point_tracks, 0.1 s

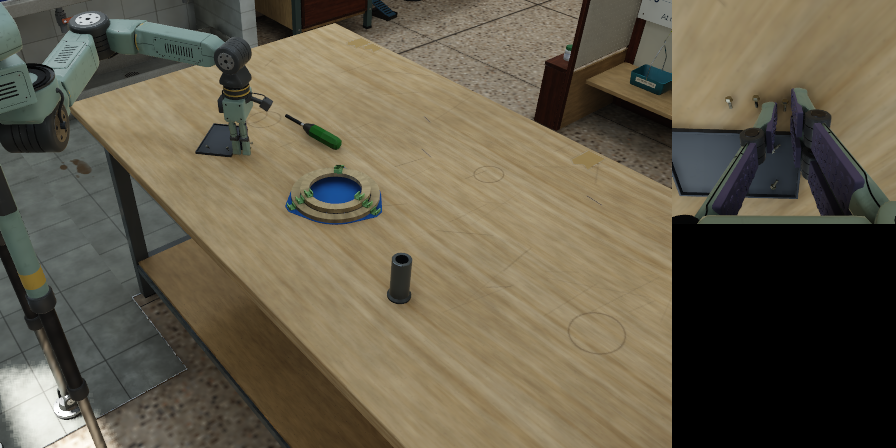R -238 -199 1700, 1 78 62, -15 62 -77, 12. Base. Camera 927, 0 -78 -62
0: (237.2, 102.9, 1.625)
1: (243.4, 141.7, 1.713)
2: (240.1, 148.4, 1.688)
base: (0.000, 0.000, 0.000)

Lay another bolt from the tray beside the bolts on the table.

0: (234.8, 100.3, 1.621)
1: (240.1, 139.3, 1.708)
2: (238.9, 146.0, 1.683)
